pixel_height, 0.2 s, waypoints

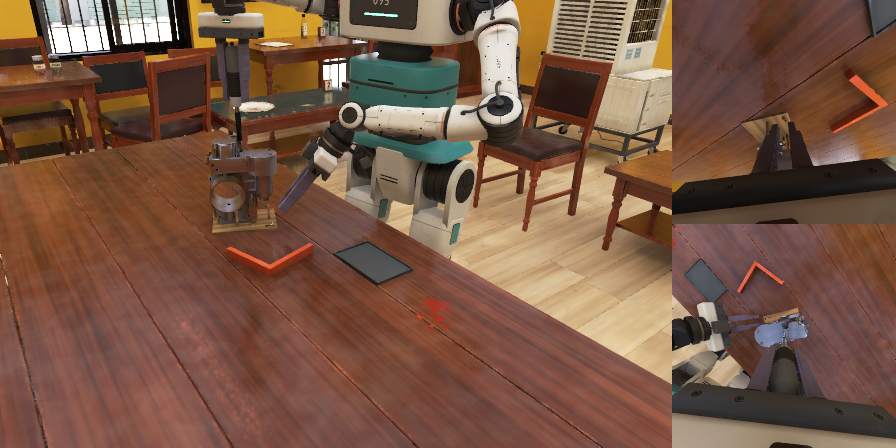R -219 249 1148, 0 100 -2, -98 0 21, 30. L -115 491 1099, -61 79 -3, 4 0 -100, 17. Base. Camera 553, 0 44 90, 100 -1 0

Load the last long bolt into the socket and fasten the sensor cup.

R235095301500500500470 L285203063 B500500500
